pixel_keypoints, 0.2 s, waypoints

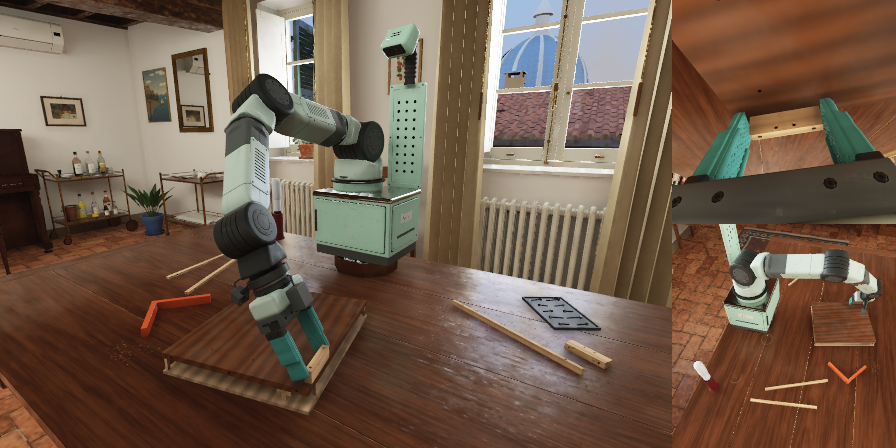R -42 211 576, 44 90 5, 36 -23 91, 70. Camera 406, -1 -97 -24

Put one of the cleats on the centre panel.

R439599501462721510483679494
